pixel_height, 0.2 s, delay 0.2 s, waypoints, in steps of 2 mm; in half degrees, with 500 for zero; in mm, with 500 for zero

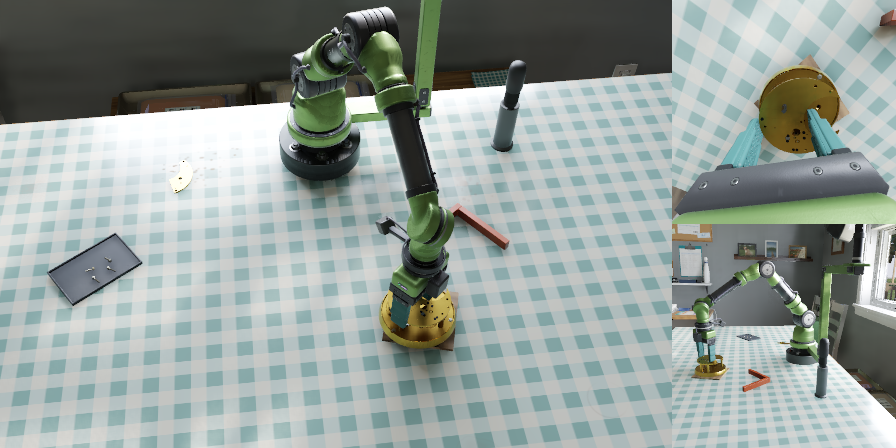R 125 1143 791, -5 100 3, 63 1 77, 64. Camera 1974, 0 76 65, 100 0 0

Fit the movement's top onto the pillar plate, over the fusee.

R411304415499500499490
